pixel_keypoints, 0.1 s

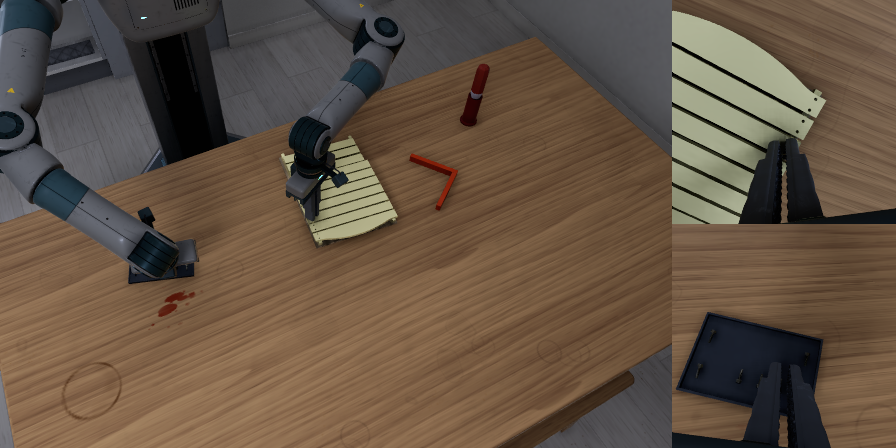R -371 79 1274, -14 9 99, 97 -19 15, 8. L -57 -27 1332, -2 57 82, -54 69 -49, 6. Base. Camera 1133, 2 -57 -82

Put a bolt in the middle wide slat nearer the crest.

R331547500332552500347548500 L474436501473487503477479500 B500500500
